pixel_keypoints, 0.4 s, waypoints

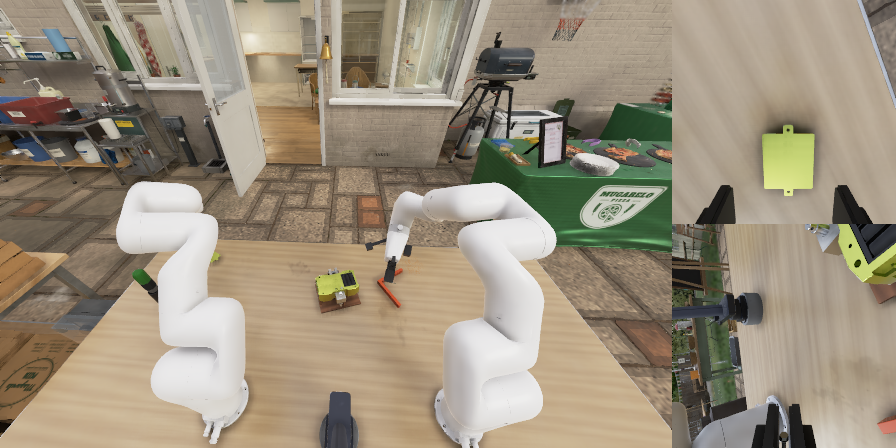R 188 179 786, -27 93 -26, 15 31 94, 6. L -586 92 994, 0 76 65, 50 -57 66, 66. Camera 816, 0 -75 -66

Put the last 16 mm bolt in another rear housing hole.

R542526521535573511533573497 L357499500
